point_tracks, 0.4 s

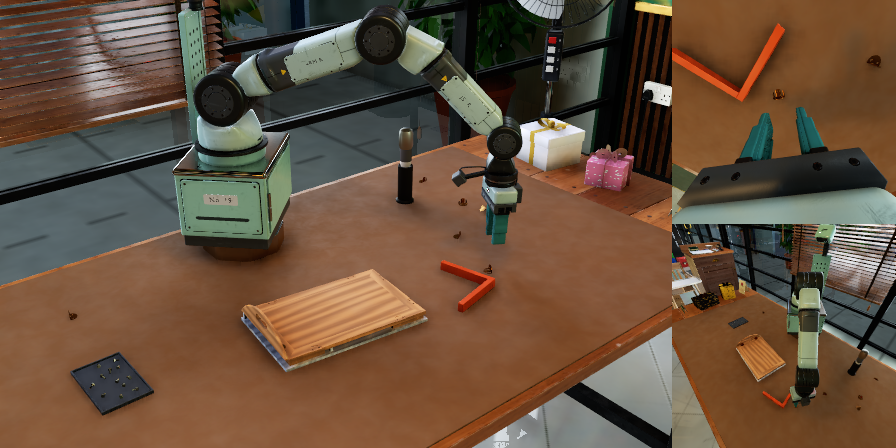R 349 22 1696, 1 89 45, -11 -45 89, 34. Camera 875, -2 -89 -45
0: (499.0, 182.6, 1.642)
1: (498.2, 238.7, 1.672)
2: (490.9, 227.3, 1.720)

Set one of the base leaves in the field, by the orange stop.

0: (500.5, 203.1, 1.655)
1: (500.2, 258.3, 1.685)
2: (492.5, 246.5, 1.734)
